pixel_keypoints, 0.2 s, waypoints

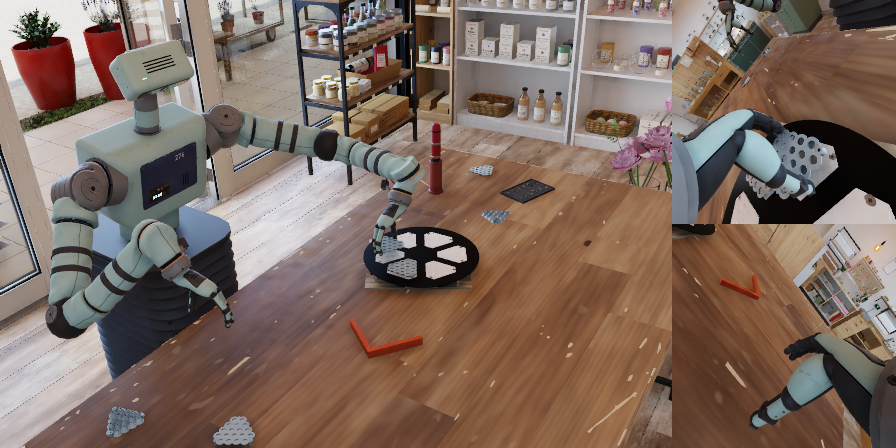R -269 196 1471, 7 87 48, 89 16 -42, 81, tips 13 -11 103, 18 89 104, 3 90 106. L 135 55 1847, 6 88 47, 60 -41 69, 70, tips 13 3 104, 18 -79 105, 3 -79 105. Base. Camera 1007, -7 -87 -48

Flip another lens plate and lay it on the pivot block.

R365564500357628499393642501i500500501m500501500 L547473502556524499541542504t500495500i499504500m500501500 B500500500
